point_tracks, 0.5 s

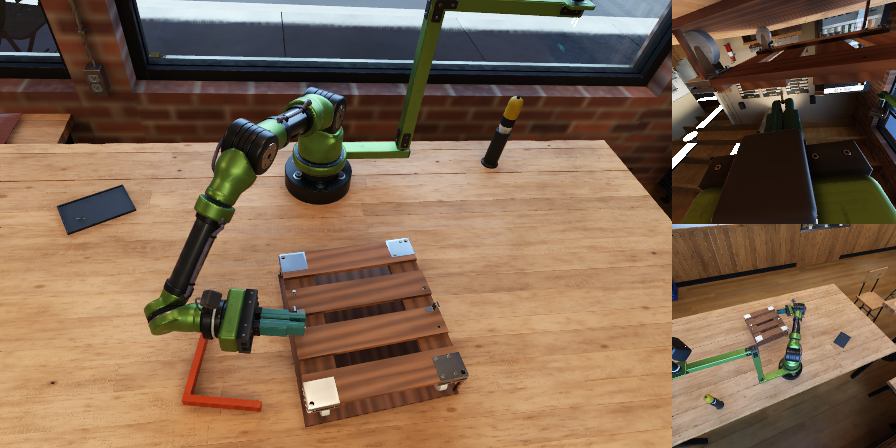R -64 168 738, 100 8 4, 3 -74 67, 6. Camera 778, 8 -67 -74
0: (225.2, 318.1, 0.733)
1: (296.3, 330.1, 0.729)
2: (297.6, 316.3, 0.746)

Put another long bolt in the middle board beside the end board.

0: (225.3, 319.3, 0.736)
1: (296.2, 329.9, 0.735)
2: (297.3, 319.3, 0.748)
